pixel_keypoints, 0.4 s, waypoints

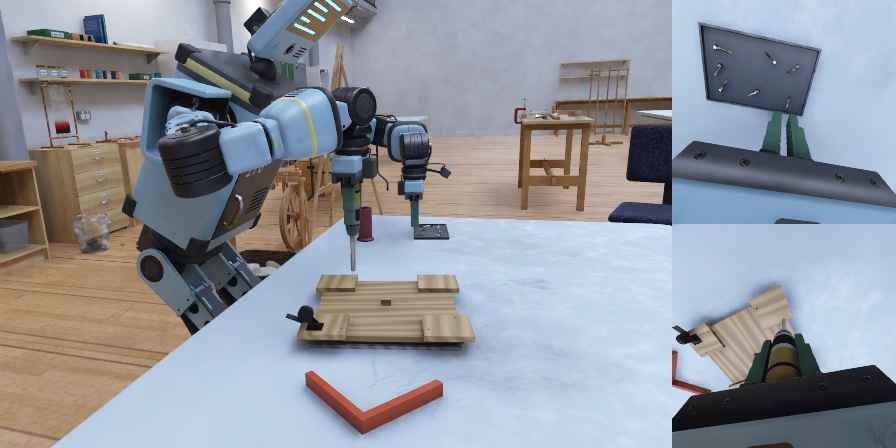R 32 -15 979, 2 97 25, 31 -25 92, 30. L 219 -7 1397, 5 97 24, -19 25 -95, 9. Base. Camera 385, -4 -97 -24

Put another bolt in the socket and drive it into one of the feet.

R515396500514490514517486487 L577431500577498497578492503 B500500500
